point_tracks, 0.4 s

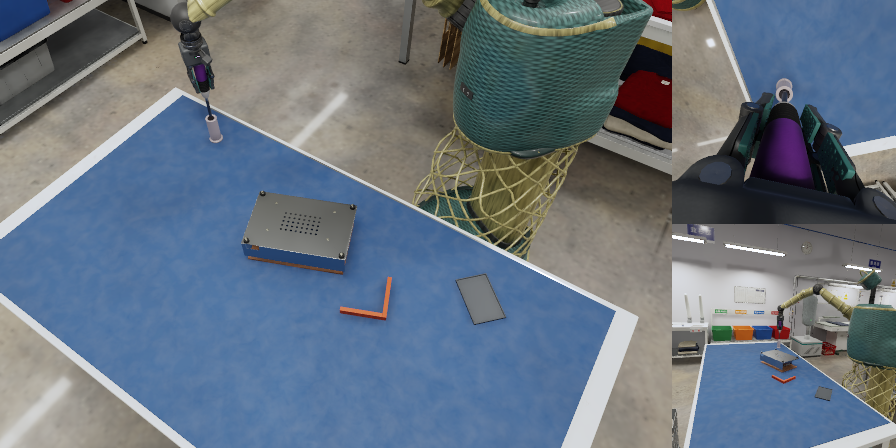R -431 -458 1720, 1 59 81, -91 34 -24, 35. Base. Camera 2132, -1 -59 -81
0: (193.5, 49.9, 1.623)
1: (209.9, 79.2, 1.727)
2: (193.5, 83.9, 1.714)
base: (0.000, 0.000, 0.000)

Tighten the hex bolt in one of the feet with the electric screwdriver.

0: (198.5, 60.5, 1.564)
1: (214.9, 89.3, 1.668)
2: (200.4, 90.7, 1.666)
